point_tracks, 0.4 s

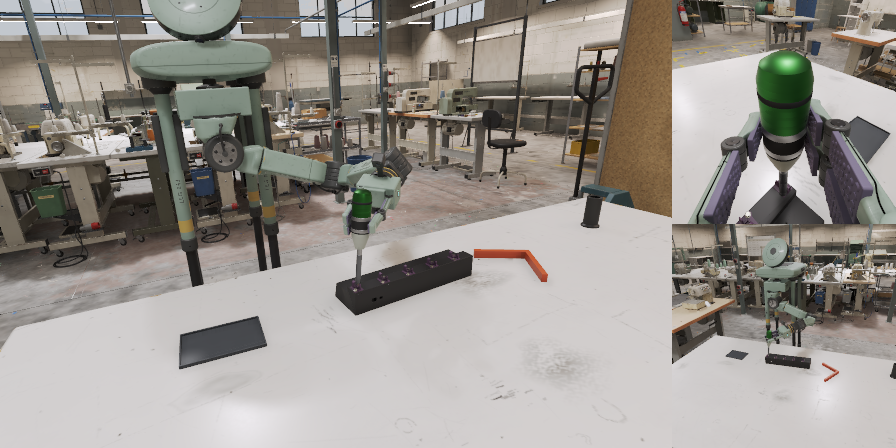R 47 -3 718, -36 55 -75, -93 -14 34, 37. Base. Camera 429, -6 -94 -34
0: (377.6, 190.5, 0.808)
1: (374.4, 223.5, 0.708)
2: (346.0, 219.3, 0.728)
base: (0.000, 0.000, 0.000)

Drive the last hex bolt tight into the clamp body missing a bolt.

0: (377.7, 191.0, 0.808)
1: (370.3, 223.4, 0.711)
2: (350.1, 220.4, 0.725)
